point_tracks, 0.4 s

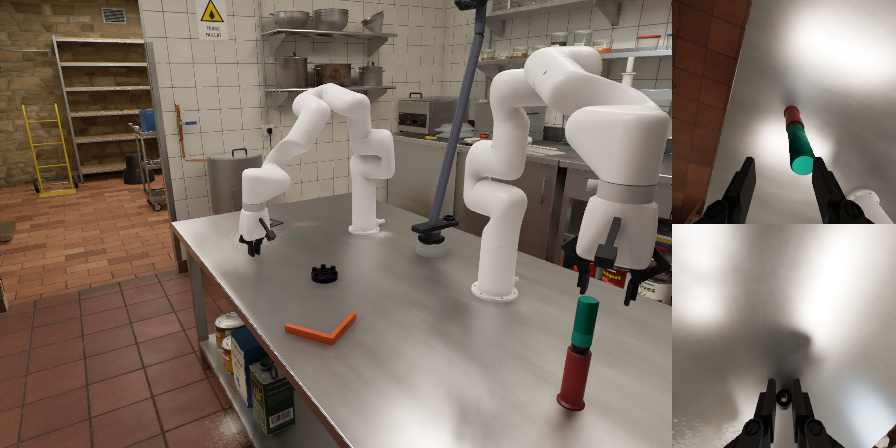R -285 85 1532, -7 92 39, -70 23 -67, 15. L 449 102 727, 2 95 31, -78 -18 60, 56. Camera 584, -2 -95 -31
0: (253.1, 215.5, 1.486)
1: (257.4, 246.0, 1.544)
2: (249.0, 248.8, 1.520)
10: (619.5, 215.3, 0.690)
11: (580.4, 278.5, 0.750)
12: (633.4, 291.0, 0.704)

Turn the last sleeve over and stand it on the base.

0: (256.8, 218.8, 1.474)
1: (259.6, 246.7, 1.548)
2: (247.6, 250.6, 1.514)
10: (619.4, 215.4, 0.690)
11: (580.3, 278.5, 0.750)
12: (633.3, 291.0, 0.704)
